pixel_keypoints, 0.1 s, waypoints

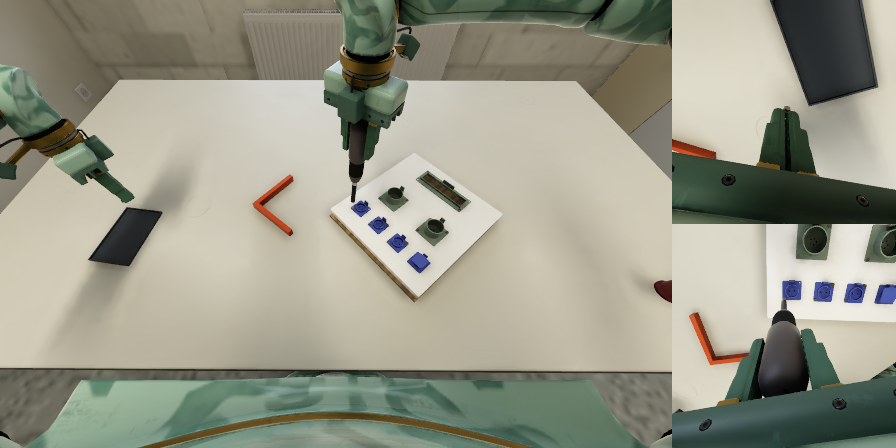R 40 -137 431, 0 53 85, 82 49 -30, 34. L -444 -61 512, 19 61 77, -70 -46 54, 2. Base. Head 0 58. Camera 514, 0 -53 -85

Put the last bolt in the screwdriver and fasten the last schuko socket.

R528278501517380489526387513 L258383496319456464315463466 B500500500 E501500
